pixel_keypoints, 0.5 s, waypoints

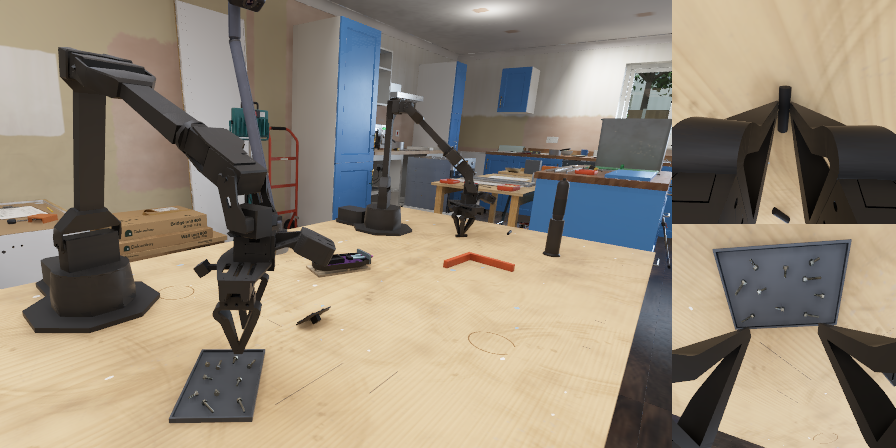R -120 143 512, -4 97 22, -8 -23 97, 62. L 436 29 1349, -5 97 23, -32 -23 92, 10. Camera 337, 4 -97 -23

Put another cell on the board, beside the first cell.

R408529501404685501413639501 L629455495623505492626508499
